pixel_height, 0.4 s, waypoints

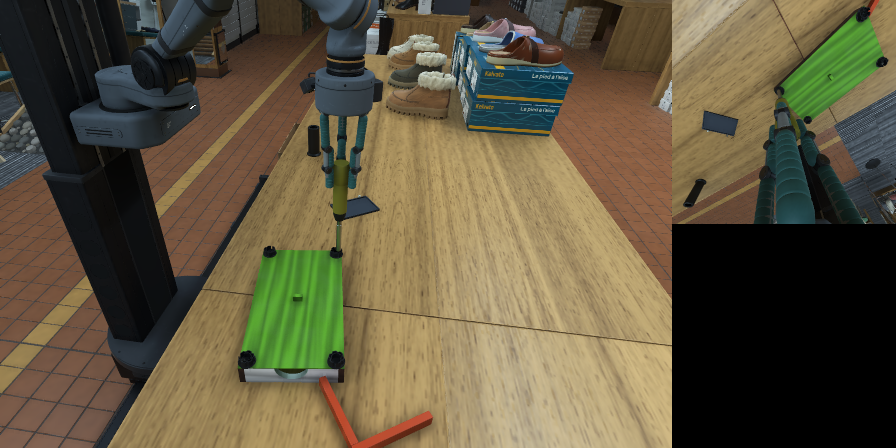R 17 382 712, -1 100 -2, 1 -2 -100, 34. Base. Camera 610, 1 57 82, 100 -2 0

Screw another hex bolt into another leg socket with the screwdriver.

R340175231500500500491 B500500500
